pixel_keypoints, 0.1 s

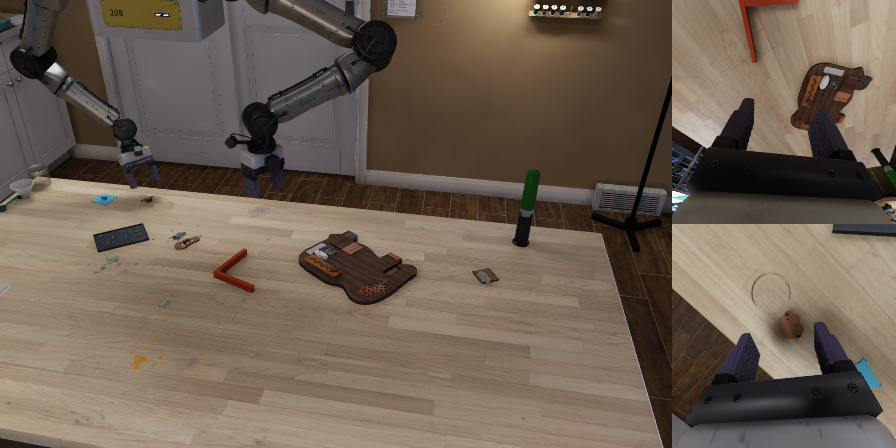R -621 -139 2001, 32 93 17, -75 36 -55, 68. L -179 -95 1543, 0 85 53, 71 -38 59, 68. Base. Camera 1780, 0 -85 -53

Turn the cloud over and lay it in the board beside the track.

R293386499317432498299443503 L425376500
